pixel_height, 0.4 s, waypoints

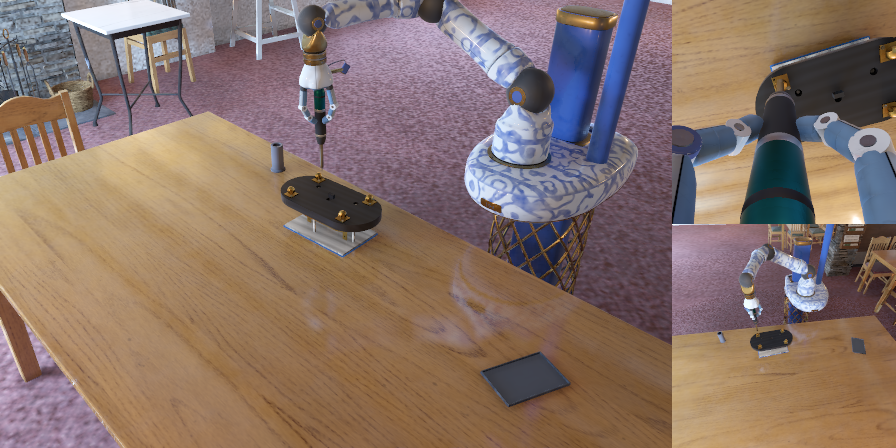R -47 646 1524, 4 100 -1, 3 -2 -100, 21, tips 0 -25 145, 17 7 145, -11 5 146. Base. Camera 933, 0 54 84, 100 0 0

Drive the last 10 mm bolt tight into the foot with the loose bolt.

R316121273500500501498t499532481i469471469m524484481 B500500500
